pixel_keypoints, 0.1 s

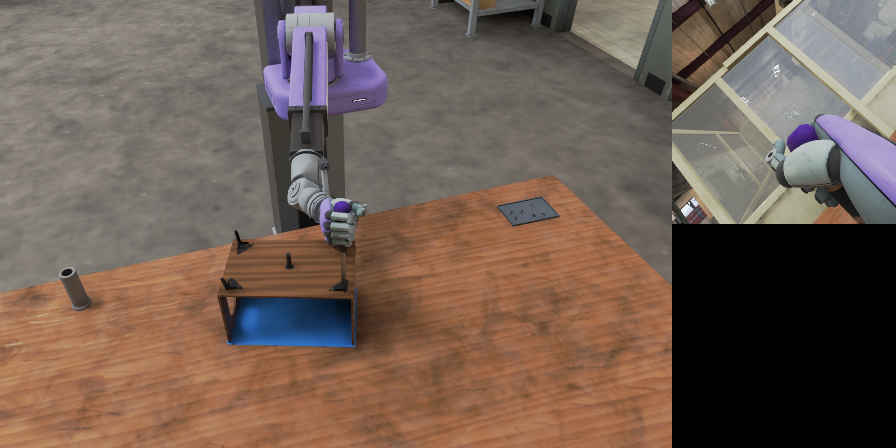R 66 -5 1062, 90 16 -40, -43 35 -83, 0, tips 36 65 102, 19 31 74, 5 28 74, -9 26 69, -20 27 69. Base. Camera 1031, -3 -77 -64

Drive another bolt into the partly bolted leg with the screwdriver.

R478484504535494502531500503t498505497i501499490m500500499r499503484l502500484
